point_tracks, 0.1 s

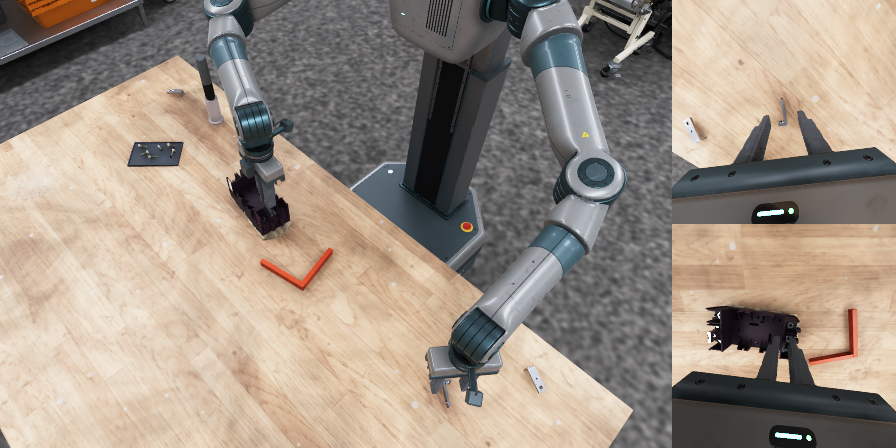R -170 -61 1244, 0 58 81, 58 66 -48, 16. L 235 336 1037, 0 58 81, -100 7 -5, 51. Base. Camera 1083, 0 -59 -81
0: (260.9, 166.1, 1.147)
1: (263.2, 194.1, 1.253)
2: (270.7, 203.2, 1.236)
10: (459.8, 363.9, 0.940)
11: (431.2, 385.8, 1.035)
12: (464.6, 382.9, 1.039)
base: (0.000, 0.000, 0.000)

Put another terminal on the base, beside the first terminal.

0: (260.2, 160.2, 1.130)
1: (262.5, 189.1, 1.236)
2: (270.1, 198.3, 1.219)
10: (456.8, 367.1, 0.957)
11: (429.1, 389.1, 1.052)
12: (461.8, 385.7, 1.056)
